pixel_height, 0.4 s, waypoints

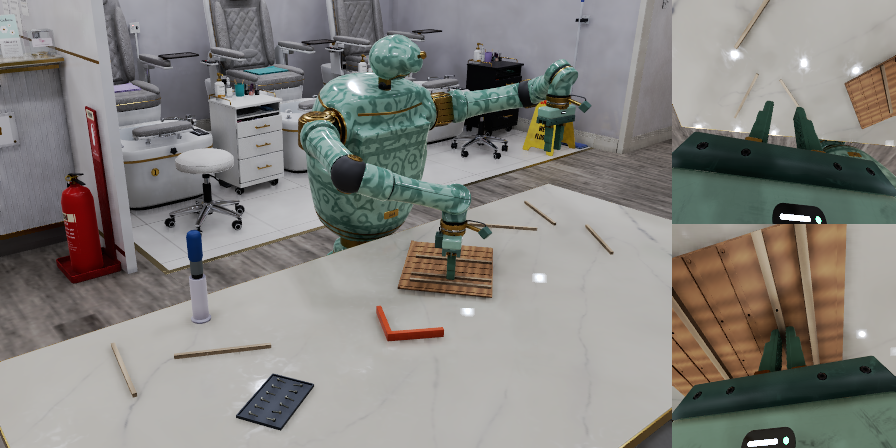R 303 792 1597, 1 100 0, -22 0 -98, 8. L 642 534 1922, 0 100 0, -85 0 -52, 30. Base. Camera 816, 0 38 93, 100 0 0

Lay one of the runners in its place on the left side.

R449272023501500500515 L560158242500512500505
